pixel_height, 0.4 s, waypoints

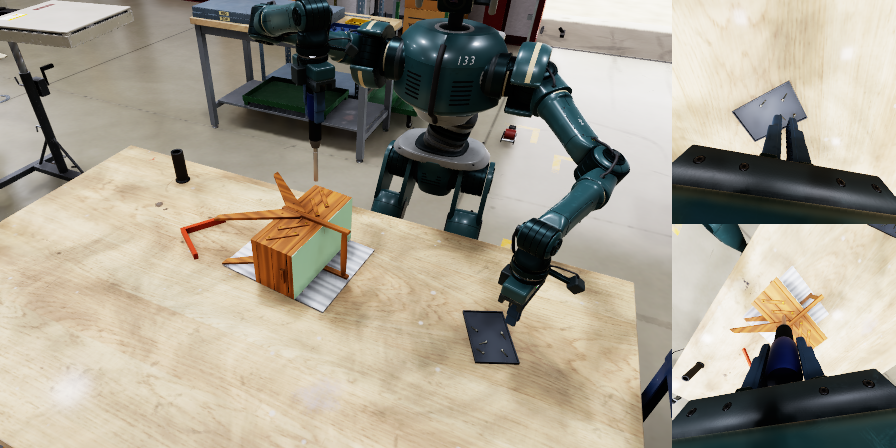R -43 445 980, 1 100 0, 49 0 -87, 35. L 376 740 649, 2 100 -1, -68 1 -74, 8. Base. Camera 860, 1 61 79, 100 -1 0

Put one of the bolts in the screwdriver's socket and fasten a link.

R313112416500500500466 L479333049502516502501 B500500500
